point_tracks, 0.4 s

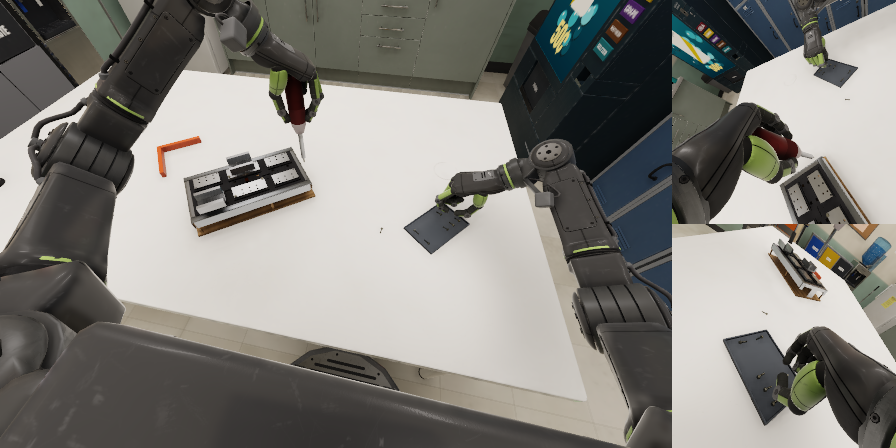R 286 -26 643, -18 62 76, -94 -32 5, 5, tips 17 32 106, 18 61 108, 6 43 74, -10 40 66, -21 39 59. L -74 -217 507, -3 57 82, -95 25 -21, 26, tips 15 -23 124, 23 -64 125, 6 -66 125, -10 -43 56, -22 -42 51. Base. Head 12 56. Camera 557, 0 -56 -83
0: (476.8, 176.4, 0.552)
1: (453.0, 214.2, 0.643)
2: (443.5, 211.0, 0.644)
3: (0.017, 0.032, 0.106)
4: (0.018, 0.061, 0.108)
5: (0.006, 0.043, 0.074)
6: (-0.010, 0.040, 0.066)
7: (-0.021, 0.039, 0.059)
10: (290.8, 44.6, 0.409)
11: (286.2, 115.7, 0.502)
12: (308.9, 111.9, 0.511)
13: (0.015, -0.023, 0.124)
14: (0.023, -0.064, 0.125)
15: (0.006, -0.066, 0.125)
16: (-0.010, -0.043, 0.056)
17: (-0.022, -0.042, 0.051)
base: (0.000, 0.000, 0.000)
head: (0.207, 0.971)

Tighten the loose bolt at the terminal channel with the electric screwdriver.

0: (472.9, 185.4, 0.561)
1: (457.1, 217.5, 0.659)
2: (447.1, 216.1, 0.662)
3: (0.017, 0.033, 0.106)
10: (249.1, 44.7, 0.448)
11: (255.4, 110.5, 0.542)
12: (269.7, 107.3, 0.551)
13: (0.015, -0.038, 0.121)
14: (0.022, -0.057, 0.123)
15: (0.006, -0.059, 0.122)
17: (-0.021, -0.042, 0.051)
